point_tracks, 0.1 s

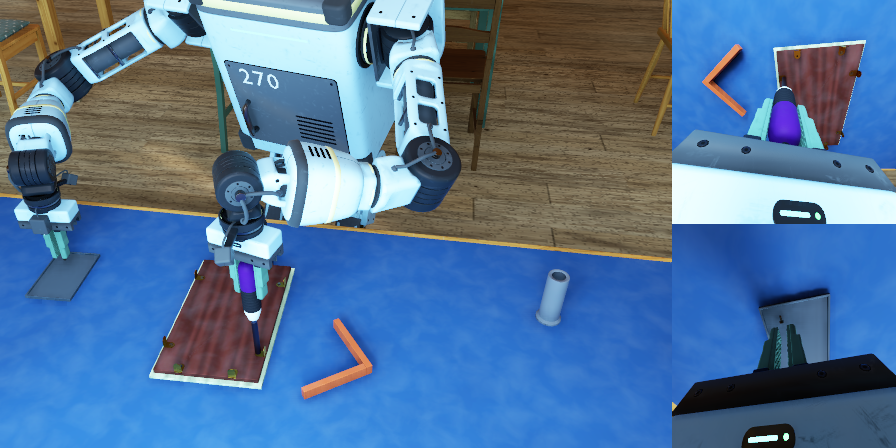R -588 58 1361, 0 81 58, 100 4 -7, 10. L -141 104 1058, 2 80 59, -91 -24 34, 32. Base. Camera 878, 0 -81 -59
0: (44.1, 203.7, 1.291)
1: (52.5, 250.0, 1.362)
2: (66.2, 250.7, 1.360)
10: (242.4, 228.0, 0.986)
11: (236.4, 281.7, 1.067)
12: (263.4, 290.1, 1.049)
base: (0.000, 0.000, 0.000)

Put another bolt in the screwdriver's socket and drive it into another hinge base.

0: (44.0, 203.9, 1.290)
1: (52.4, 250.2, 1.362)
2: (66.1, 250.9, 1.360)
10: (242.9, 230.4, 0.989)
11: (244.8, 286.3, 1.064)
12: (255.2, 289.6, 1.057)
